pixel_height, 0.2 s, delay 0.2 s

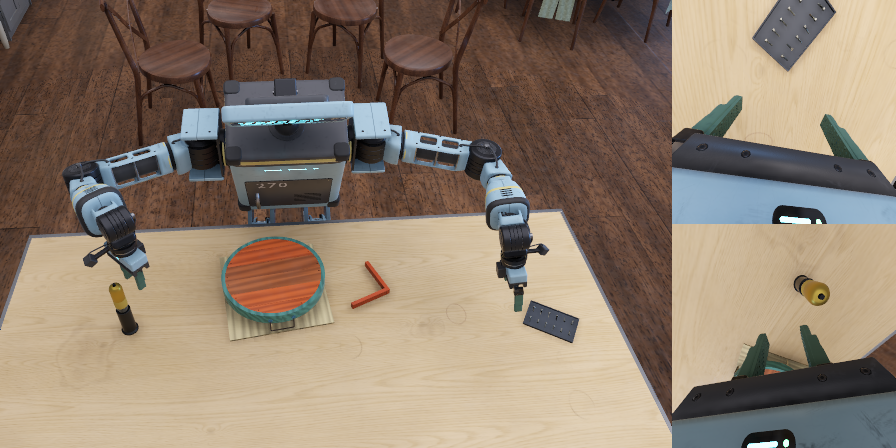R -492 1248 1008, 0 100 1, -77 0 64, 44. L 537 1359 1075, 19 98 -9, 1 -9 -100, 110. Base. Camera 1495, 2 71 70, 100 -3 0

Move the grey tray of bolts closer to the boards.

R134278247 L536303089502527490500 B500500500
